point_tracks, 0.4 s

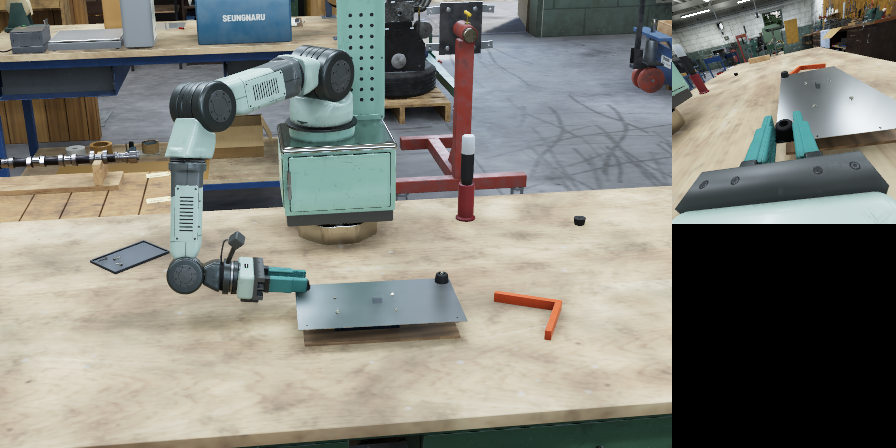R -71 112 1798, 99 7 15, 11 38 -92, 27. Camera 838, -2 -93 -38
0: (237.9, 276.3, 1.781)
1: (298.1, 274.9, 1.819)
2: (299.8, 285.2, 1.777)

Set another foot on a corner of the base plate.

0: (238.0, 276.5, 1.781)
1: (298.2, 275.6, 1.818)
2: (299.8, 285.2, 1.779)
